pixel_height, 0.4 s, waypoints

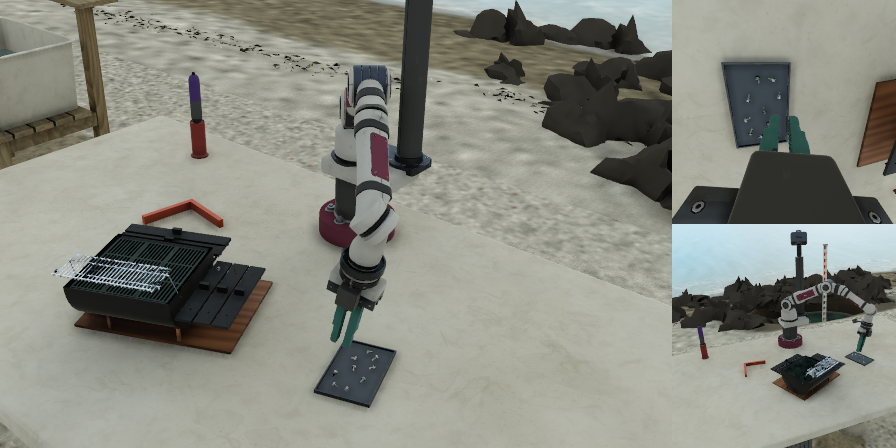R 21 763 993, -17 97 15, -88 -22 41, 10. Camera 839, 1 49 87, 100 -1 0

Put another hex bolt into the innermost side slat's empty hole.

R360361048481523482500
